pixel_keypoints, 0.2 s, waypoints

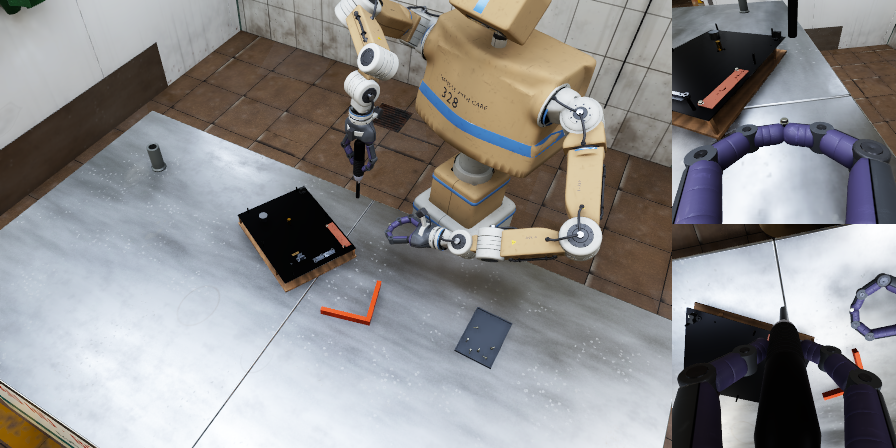R 61 -161 1518, 0 68 73, 74 49 -46, 22, tips 0 -19 145, 0 20 146. L 149 7 1582, -74 -19 64, 61 -60 52, 0, tips 0 7 130, 0 -6 131. Base. Camera 1270, 0 -66 -75

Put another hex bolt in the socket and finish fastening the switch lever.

R528357497523407495530414499t500528485i500459476 L582509518548488511543497508t500497498i500507496 B500500500
